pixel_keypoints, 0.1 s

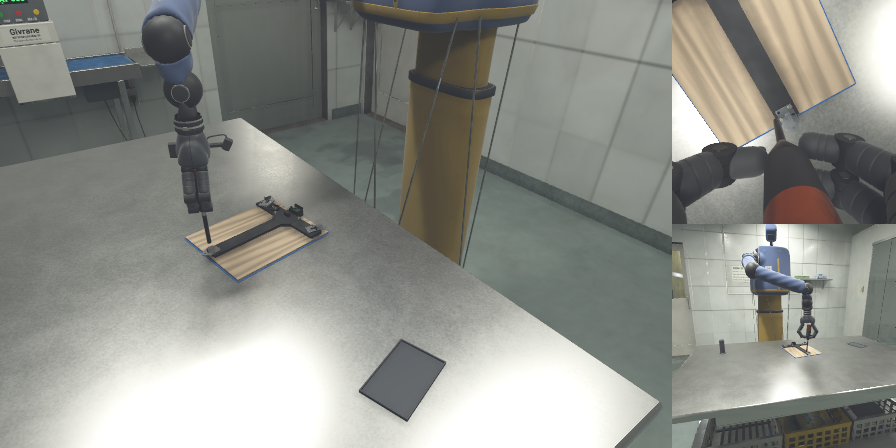R -310 -44 1042, 0 87 49, 20 48 -85, 22, tips 0 -23 158, 15 21 160, -15 21 160. Base. Camera 669, 0 -84 -54

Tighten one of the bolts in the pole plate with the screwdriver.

R360400504367469496366476507t500511494i500489495m500492496
